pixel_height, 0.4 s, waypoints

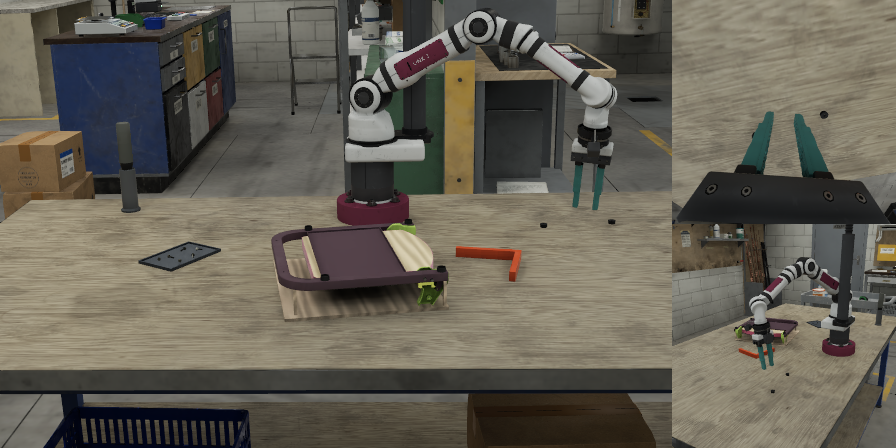R 524 565 1937, -3 99 14, -94 -7 33, 30. Camera 635, -1 29 96, 100 3 0

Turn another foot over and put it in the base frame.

R611207041517493487500
